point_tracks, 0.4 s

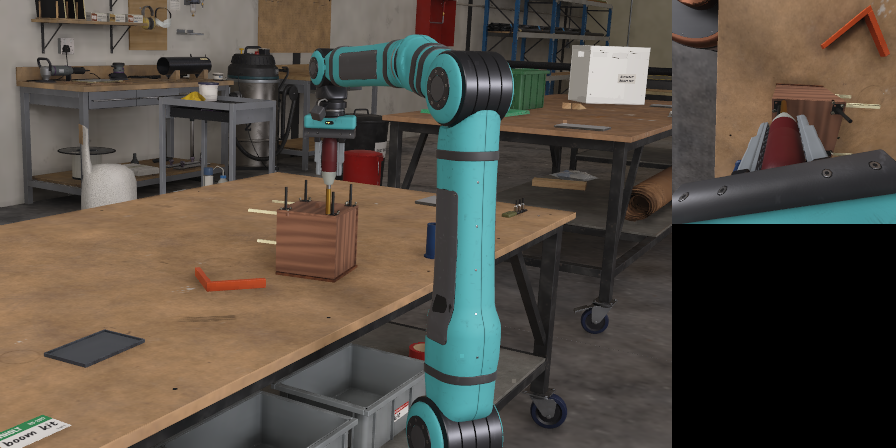R -15 -122 1974, -3 98 22, -100 -5 8, 35. Base. Camera 555, 3 -98 -21
0: (329.6, 114.6, 1.948)
1: (340.3, 169.0, 1.972)
2: (315.9, 167.9, 1.976)
base: (0.000, 0.000, 0.000)

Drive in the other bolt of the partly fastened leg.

0: (325.1, 112.9, 1.972)
1: (330.2, 166.6, 1.984)
2: (321.4, 166.7, 1.985)
